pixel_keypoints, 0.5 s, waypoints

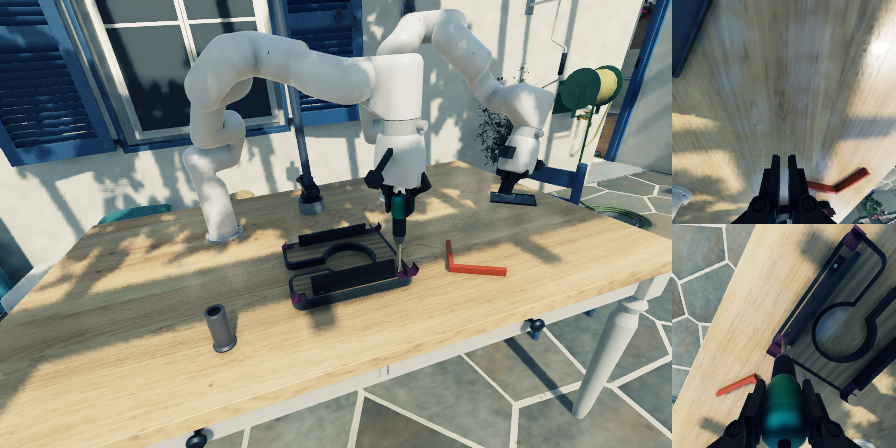R 138 -46 653, 8 88 46, -75 -25 61, 36. L 538 -118 948, -19 94 28, 28 33 -90, 8. Camera 487, -8 -89 -46

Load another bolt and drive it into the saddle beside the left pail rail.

R564384502566468517558465483 L679375561676432565664429559
